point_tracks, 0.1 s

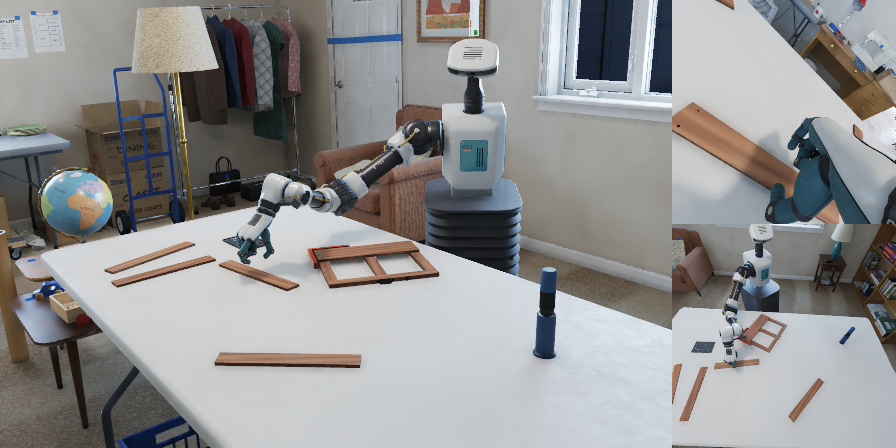R -224 109 1904, 4 95 29, -69 24 -68, 31, tips 16 16 107, 16 79 108, 6 44 74, -10 40 66, -21 39 59. Base. Camera 692, -4 -96 -29
0: (253.0, 221.1, 1.868)
1: (263.0, 258.9, 1.921)
2: (249.2, 263.8, 1.887)
3: (0.016, 0.016, 0.107)
4: (0.016, 0.079, 0.108)
5: (0.006, 0.044, 0.074)
6: (-0.010, 0.040, 0.066)
7: (-0.021, 0.039, 0.059)
base: (0.000, 0.000, 0.000)

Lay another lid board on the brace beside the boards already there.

0: (253.4, 229.3, 1.875)
1: (263.3, 266.7, 1.928)
2: (249.5, 271.8, 1.893)
